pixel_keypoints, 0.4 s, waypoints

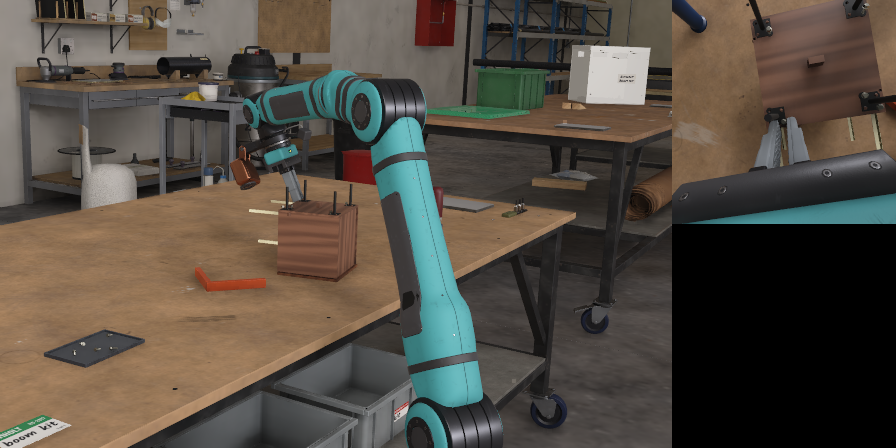R -95 -69 2143, 35 93 8, -27 19 -94, 10. Base. Camera 555, 3 -98 -21

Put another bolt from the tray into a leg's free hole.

R440372498459440499455443499 B500501500
